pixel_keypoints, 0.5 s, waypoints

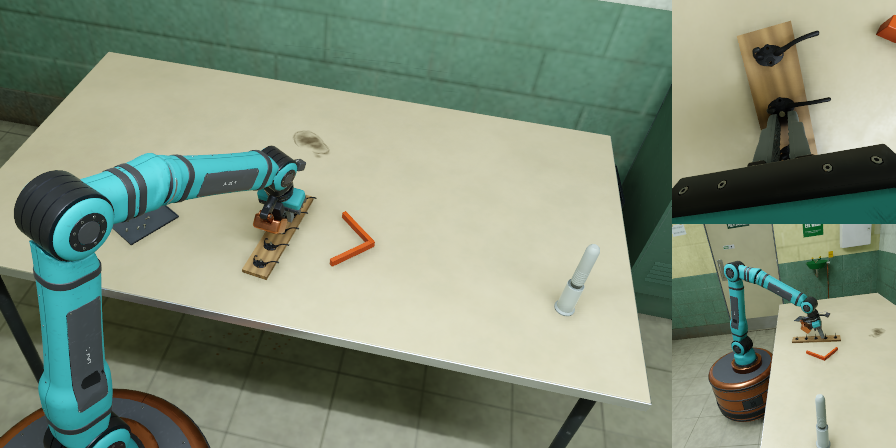R -129 -21 1671, 6 48 88, 94 28 -21, 12. Base. Camera 1199, 5 -71 -71

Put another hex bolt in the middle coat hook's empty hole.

R443446492 B500500500
